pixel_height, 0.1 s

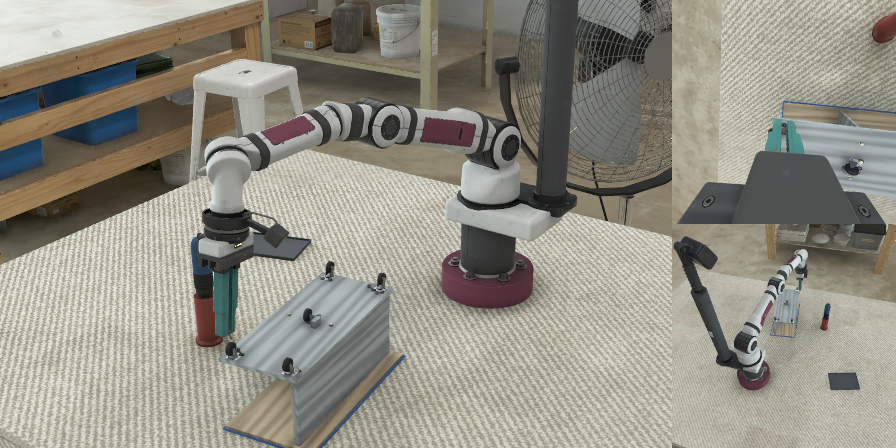R -184 722 1264, -8 99 -13, 50 15 85, 6. Camera 887, -1 41 91, 100 3 0

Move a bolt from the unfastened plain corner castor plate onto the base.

R238319172490508486501
